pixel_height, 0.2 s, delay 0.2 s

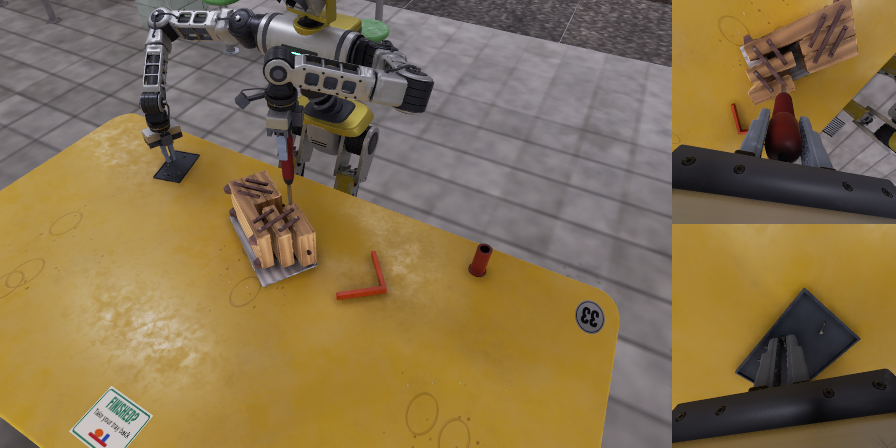R -557 981 1225, 0 100 0, 80 0 61, 9. L -117 668 865, -2 100 -1, 14 1 99, 34. Base. Camera 1008, 0 73 68, 100 0 0

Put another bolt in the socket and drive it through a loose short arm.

R170159016500501500501 L284149337500500500466 B500500500
